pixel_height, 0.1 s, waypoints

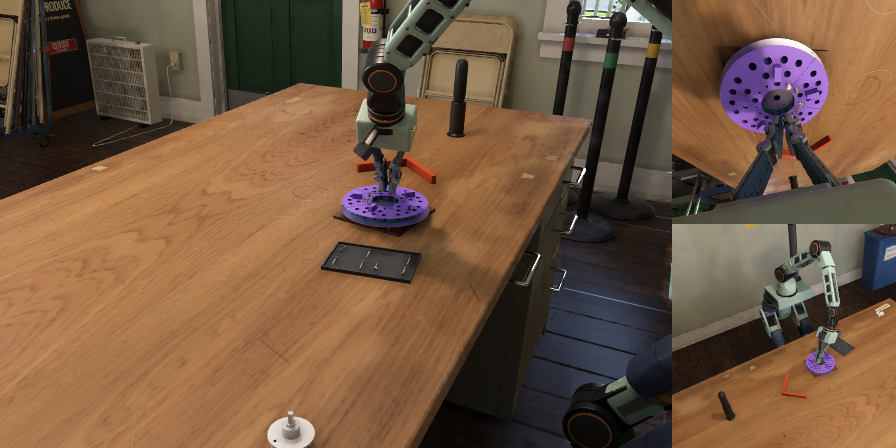R 103 447 1150, 9 87 48, -96 -6 28, 6. Base. Camera 509, 0 42 91, 100 -1 0

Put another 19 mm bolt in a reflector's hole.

R387181061499500500499 B500500500
